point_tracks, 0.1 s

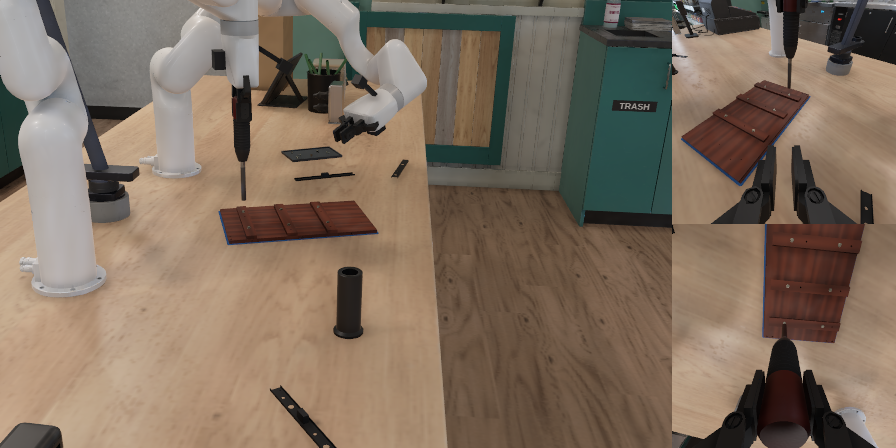R -195 -241 1543, -2 93 37, 32 36 -88, 34. L 22 -217 1767, -67 56 -49, -71 -27 65, 14. Camera 593, 2 -93 -37
0: (239.1, 47.6, 1.498)
1: (237.9, 103.7, 1.567)
2: (243.4, 109.4, 1.519)
10: (376.5, 107.1, 1.826)
11: (339.0, 130.1, 1.778)
12: (349.3, 132.8, 1.756)

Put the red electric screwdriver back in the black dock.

0: (238.9, 44.8, 1.496)
1: (239.2, 102.8, 1.549)
2: (241.3, 104.9, 1.531)
10: (376.5, 107.0, 1.826)
11: (339.1, 130.1, 1.778)
12: (349.3, 132.8, 1.756)
